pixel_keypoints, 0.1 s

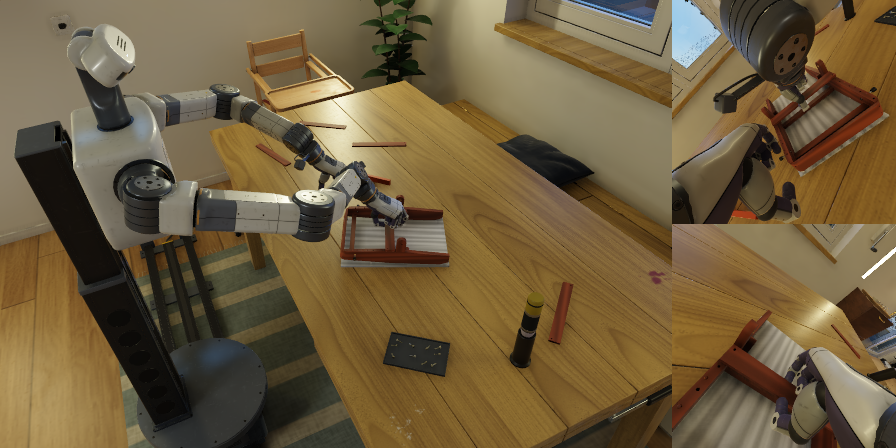R 162 11 1532, 7 77 63, 99 0 -10, 12, tips 17 29 106, 18 65 107, 7 45 63, -10 43 56, -22 41 51. L 4 -88 1576, 7 77 63, -99 -2 13, 28, tips 16 -17 107, 16 -77 107, 6 -43 74, -10 -40 66, -21 -39 59. Base. Camera 1037, -7 -77 -63

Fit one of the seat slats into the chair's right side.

R552456501549504500555504501t501508498i501493497m500499501r500500500l500500500 L498408500494457500507457500t499500499i500500500m500500500r500499499l500500500
